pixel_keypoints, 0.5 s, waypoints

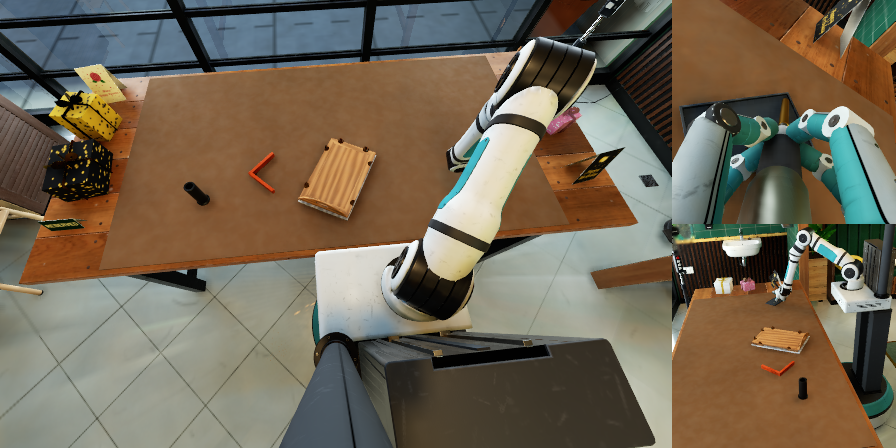R 601 -208 920, 84 0 55, -1 100 1, 20, tips 0 -22 144, 17 -7 141, 10 12 140, -11 13 142, -19 -7 143. Base. Camera 836, 0 -38 -92

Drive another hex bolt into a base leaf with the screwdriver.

R640410499657411499657421499t499519489i477506484m488483485r512480483l526505483 B500500500
